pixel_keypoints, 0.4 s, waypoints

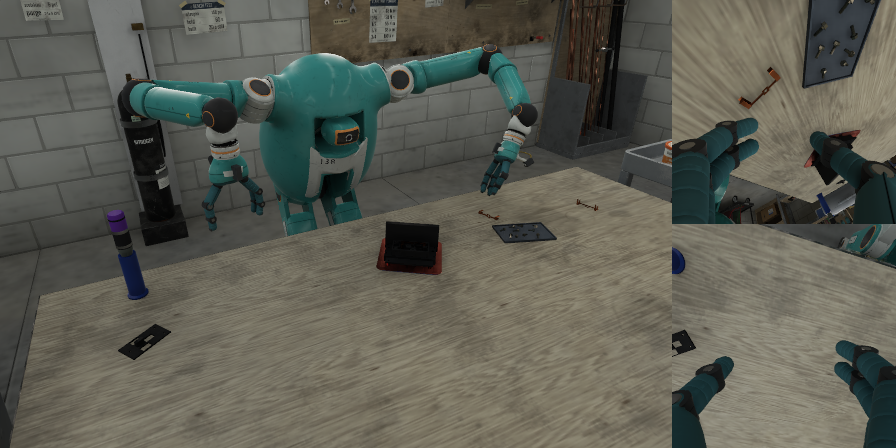R -233 -19 1069, 3 88 47, 74 -34 58, 99, tips 0 -59 145, 12 58 147, -12 58 147. L 462 -103 1376, -39 92 10, -2 10 -100, 50, tips 0 34 145, 12 -33 147, -12 -33 147. Base. Camera 664, -3 -88 -47

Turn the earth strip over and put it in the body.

R392414500375500498422473502t500500500i500500500m500500500 L668392493649448503655451500t500500500i500500500m500500500
